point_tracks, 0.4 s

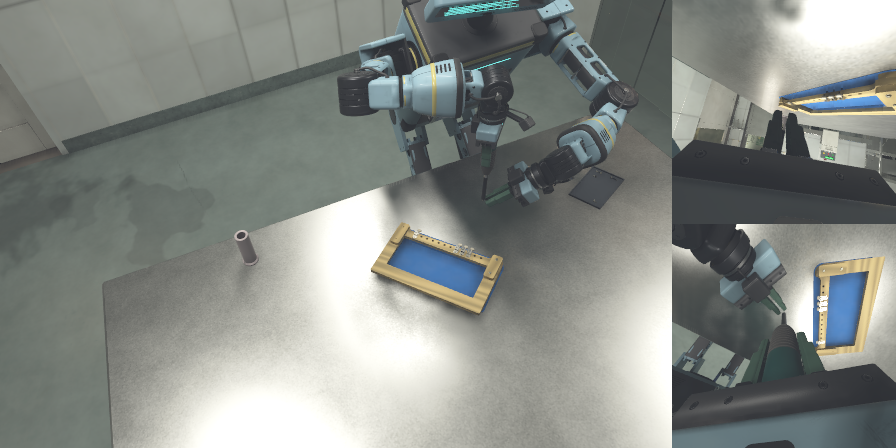R 382 -170 1329, 13 66 74, -40 72 -57, 36. L 423 -65 1449, -74 43 52, -3 76 -65, 8. Base. Camera 1197, -12 -65 -75
0: (491.2, 116.6, 1.240)
1: (489.7, 148.0, 1.345)
2: (484.4, 162.5, 1.313)
10: (530.3, 178.5, 1.386)
11: (490.3, 202.8, 1.440)
12: (488.6, 195.5, 1.458)
base: (0.000, 0.000, 0.000)

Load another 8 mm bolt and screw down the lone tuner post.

0: (479.9, 130.7, 1.229)
1: (477.5, 165.9, 1.323)
2: (475.5, 171.3, 1.312)
10: (547.6, 169.9, 1.372)
11: (506.6, 194.5, 1.428)
12: (506.0, 188.2, 1.449)
